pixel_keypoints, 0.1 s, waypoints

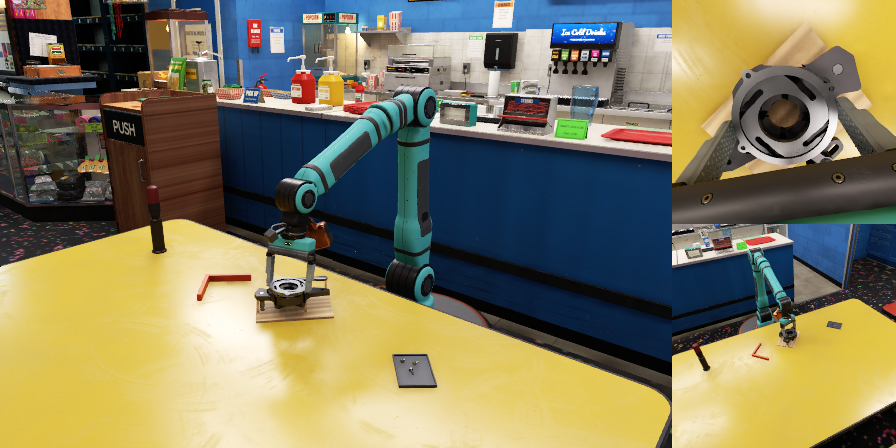R -120 151 1360, -9 98 17, -93 -15 35, 98. Base. Camera 1424, 0 -95 -33

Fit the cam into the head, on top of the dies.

R456520502471594506434584496 B501501500
